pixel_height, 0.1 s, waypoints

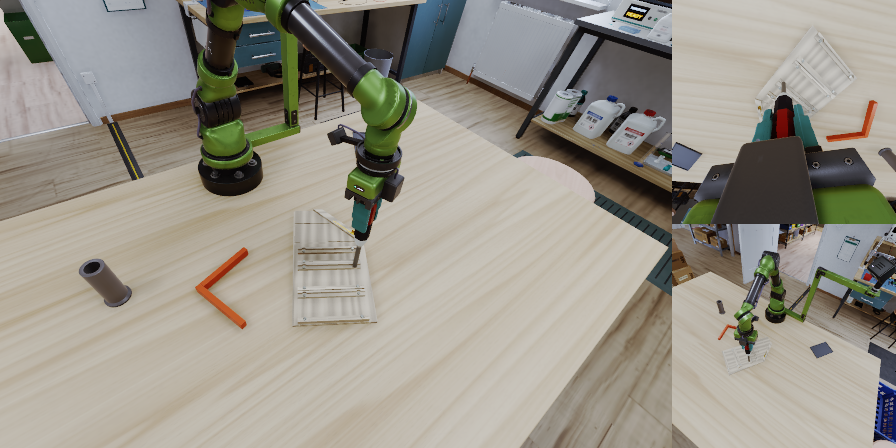R 86 411 386, 0 100 0, -56 0 -83, 28. Camera 584, 6 74 67, 100 -8 0

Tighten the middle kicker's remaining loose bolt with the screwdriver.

R364219170500500500472
